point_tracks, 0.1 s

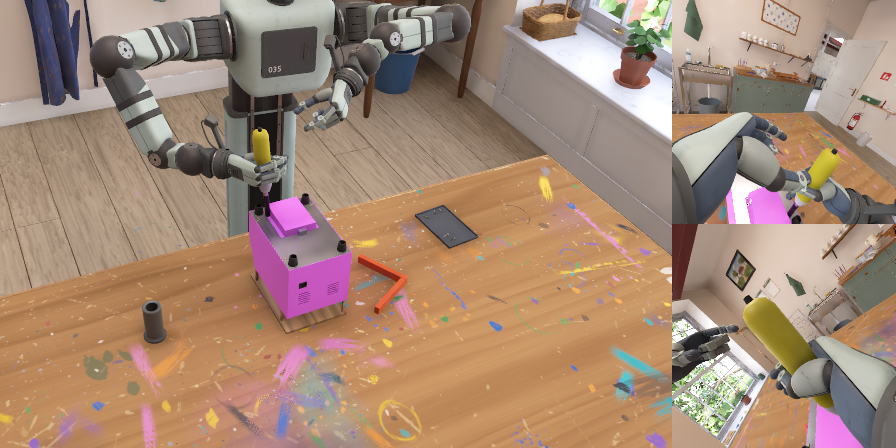R -108 -134 1565, 94 -26 24, 35 61 -71, 0, tips 12 46 97, 18 40 104, 4 34 101, -10 36 100. L -64 -213 1518, -88 48 -2, -35 -61 71, 35, tips 13 -7 104, 12 -72 106, 6 -37 62, -8 -34 55. Base. Camera 1218, 7 -77 -63
0: (227.2, 172.7, 1.537)
1: (281.6, 155.9, 1.572)
2: (284.5, 161.2, 1.558)
3: (0.012, 0.046, 0.097)
4: (0.018, 0.040, 0.104)
5: (0.004, 0.034, 0.101)
6: (-0.010, 0.036, 0.100)
10: (355.1, 89.4, 1.520)
11: (298.9, 110.8, 1.538)
12: (307.5, 124.7, 1.499)
13: (0.013, -0.007, 0.104)
14: (0.012, -0.072, 0.106)
15: (0.006, -0.037, 0.062)
16: (-0.008, -0.034, 0.055)
base: (0.000, 0.000, 0.000)

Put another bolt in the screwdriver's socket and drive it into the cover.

0: (226.9, 172.8, 1.537)
1: (281.3, 155.8, 1.572)
2: (284.2, 161.2, 1.558)
3: (0.017, 0.063, 0.087)
4: (0.016, 0.022, 0.094)
5: (0.005, 0.032, 0.100)
6: (-0.009, 0.034, 0.099)
10: (355.2, 89.5, 1.520)
11: (298.9, 110.9, 1.538)
12: (307.5, 124.8, 1.499)
16: (-0.008, -0.034, 0.056)
